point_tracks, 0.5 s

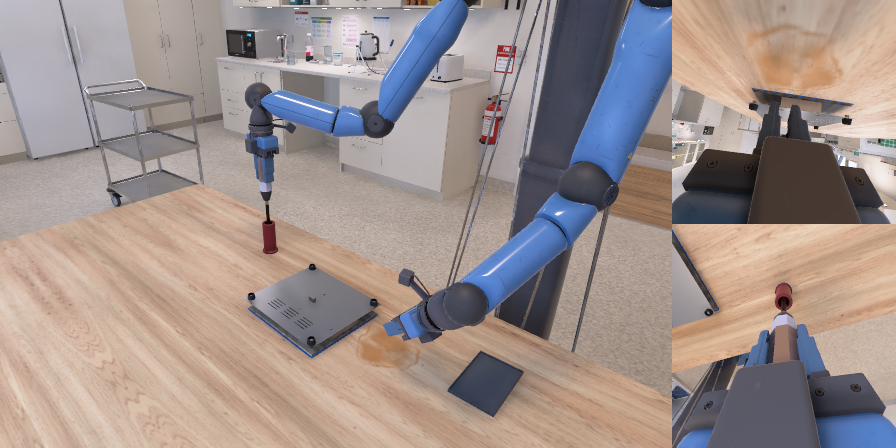R -205 -138 1304, 0 90 43, -62 -34 71, 33. L 125 221 974, -45 36 81, -78 28 -56, 14. Base. Camera 694, 0 -90 -44
0: (260.8, 134.2, 1.252)
1: (268.7, 177.7, 1.286)
2: (259.3, 172.9, 1.323)
10: (427.8, 314.6, 0.876)
11: (387.7, 328.9, 0.964)
12: (398.7, 322.5, 0.983)
base: (0.000, 0.000, 0.000)

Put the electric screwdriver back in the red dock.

0: (261.4, 138.5, 1.257)
1: (268.2, 181.2, 1.294)
2: (260.6, 177.2, 1.325)
10: (428.1, 314.6, 0.876)
11: (387.8, 328.9, 0.964)
12: (398.9, 322.5, 0.983)
